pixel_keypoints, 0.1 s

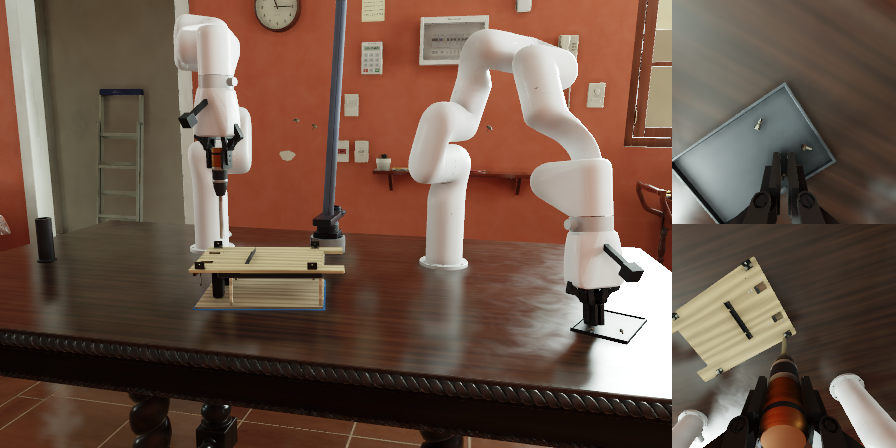R -263 -150 1246, 0 98 18, -87 -8 48, 34. L 479 163 1029, 4 100 3, -96 5 -27, 6. Camera 386, 1 -98 -19

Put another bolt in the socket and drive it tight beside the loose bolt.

R381317500390399502376398498 L754526499751622500760622498
